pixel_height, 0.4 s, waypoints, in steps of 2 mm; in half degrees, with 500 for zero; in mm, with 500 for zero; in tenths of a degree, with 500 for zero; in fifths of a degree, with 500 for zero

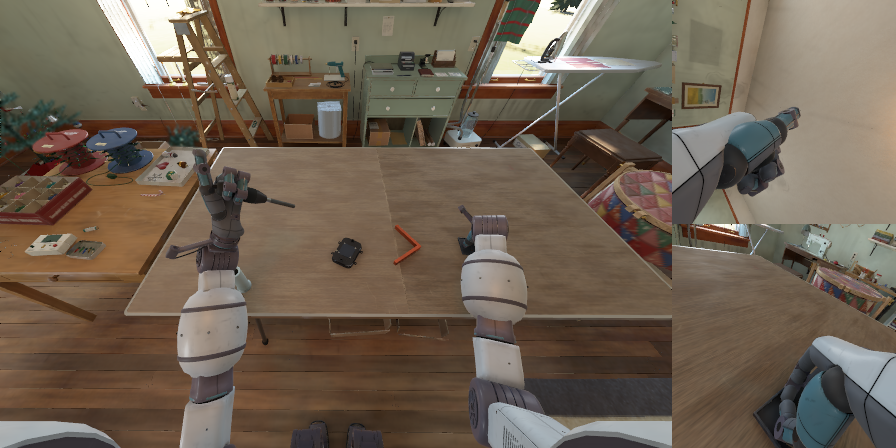R 528 731 511, -10 98 17, 94 3 35, 0, tips 24 50 132, 28 67 134, 8 55 82. L -181 274 335, 64 -71 -30, 4 42 -91, 0, tips 87 -116 98, 31 -47 93, 7 -45 86. Base. Head 0 50. Camera 1492, 0 77 64, 100 0 0

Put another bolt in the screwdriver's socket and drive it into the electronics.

R468242381499500500501t500501499i500499499m500499501 L239180609500500500500t496498500i501500495m500498496 B500500500 E501501
